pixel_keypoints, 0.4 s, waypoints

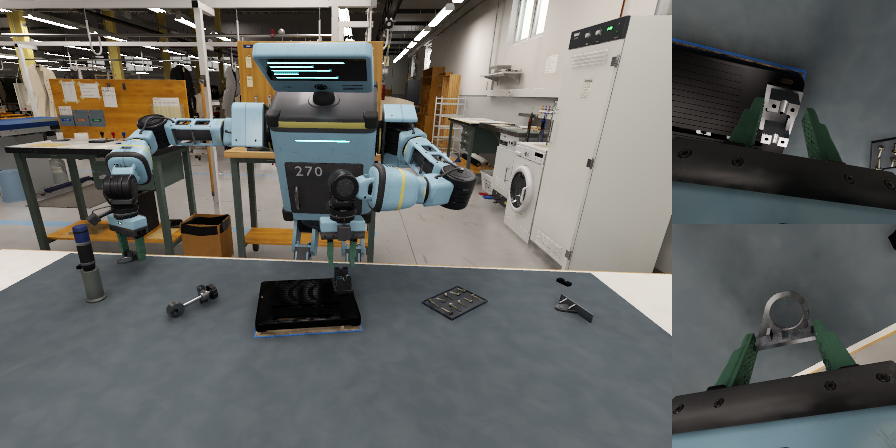R -611 90 1107, -2 94 34, -90 -16 41, 63. L 14 101 971, -1 95 31, 99 -3 12, 45. Base. Camera 1271, 1 -94 -33

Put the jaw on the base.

R322476433334541429322531441 L529458475 B500500500
